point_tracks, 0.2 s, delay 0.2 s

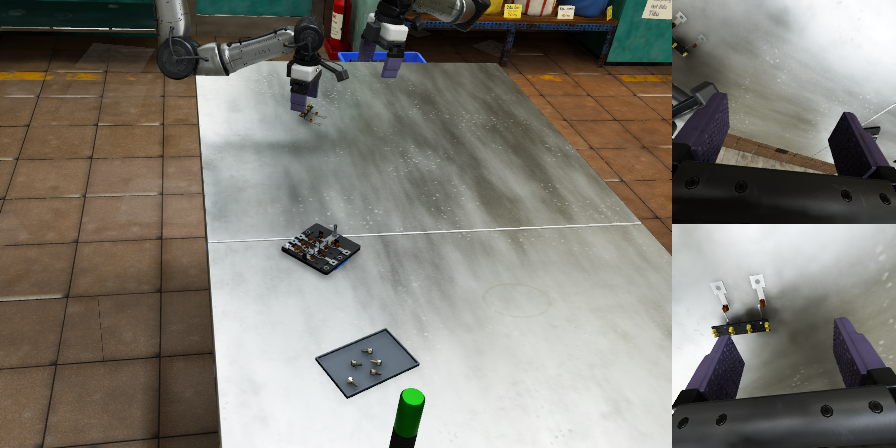R -81 -320 1801, -9 81 58, -29 54 -79, 84. L 97 -373 1632, -22 83 51, 48 54 -68, 94. Base. Camera 867, 9 -81 -58
0: (306.8, 53.9, 1.732)
1: (310.0, 90.4, 1.843)
2: (296.8, 106.4, 1.760)
10: (389.9, 11.9, 1.571)
11: (389.8, 72.5, 1.593)
12: (364.1, 53.5, 1.671)
base: (0.000, 0.000, 0.000)

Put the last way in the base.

0: (307.5, 53.9, 1.730)
1: (310.7, 90.5, 1.841)
2: (297.5, 106.5, 1.759)
10: (390.7, 11.8, 1.570)
11: (390.5, 72.4, 1.591)
12: (364.8, 53.5, 1.669)
base: (-0.060, 0.000, 0.000)
